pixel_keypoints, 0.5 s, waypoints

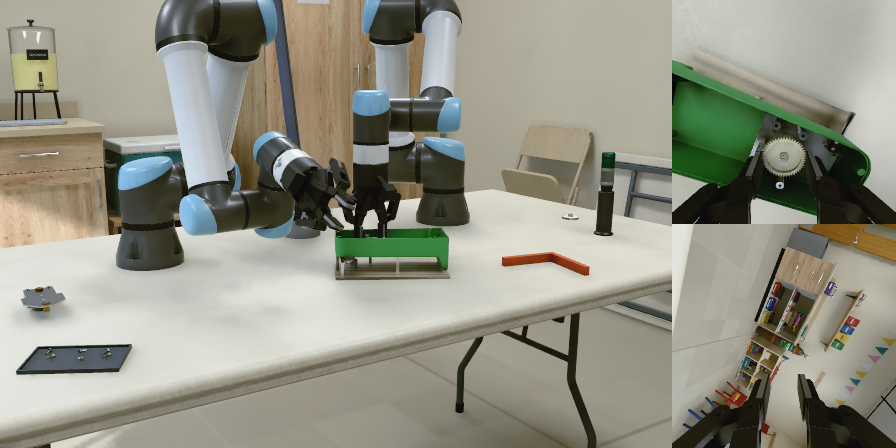R 3 -21 1232, 45 43 -78, 48 -85 -19, 30. L 74 16 1626, 1 98 21, -92 9 -39, 45. Camera 452, 0 -98 -21

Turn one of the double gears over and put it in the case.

R471437500 L533431501522515502545511500
